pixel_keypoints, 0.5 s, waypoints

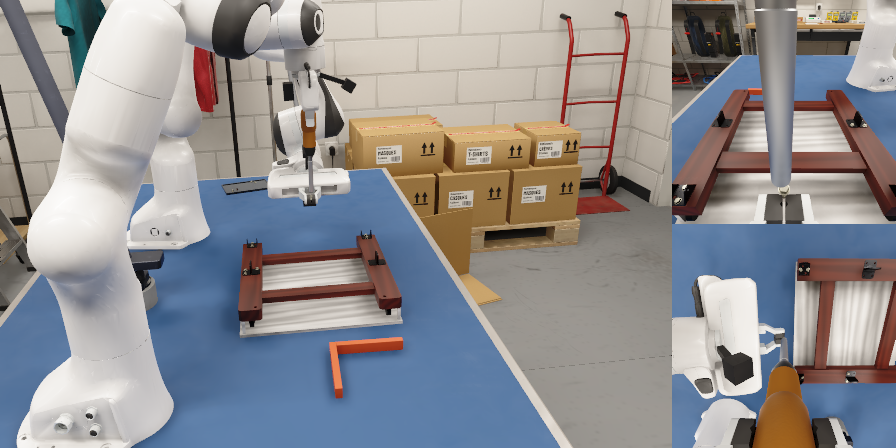R -60 -235 1319, 5 93 37, 12 37 -92, 35. L -59 -59 1402, 12 59 -80, -99 7 -9, 2. Camera 618, -3 -92 -38

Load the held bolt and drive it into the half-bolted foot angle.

R468264502471345490472348514 L470422500471462500478461500
